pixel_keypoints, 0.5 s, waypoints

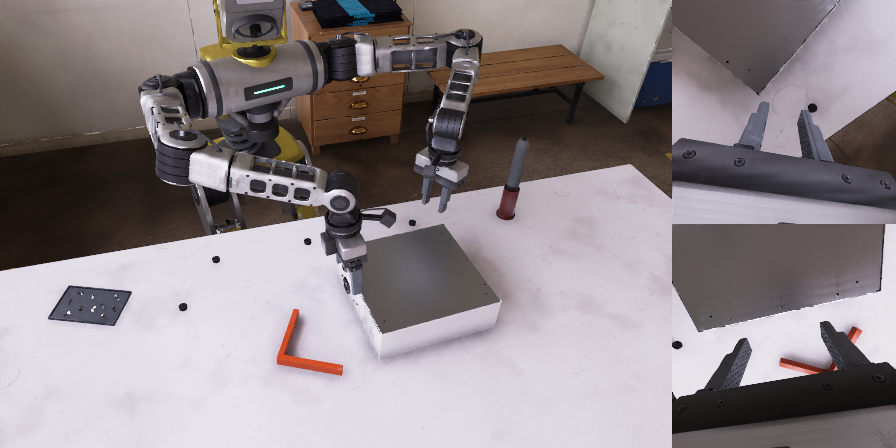R 26 98 1149, 8 75 66, 32 61 -72, 84. L 230 -50 1335, -4 78 63, -74 -44 50, 36. Base. Camera 1710, 0 -76 -65

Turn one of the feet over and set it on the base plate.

R507505500503546500521598500 L580418574565473567585480577
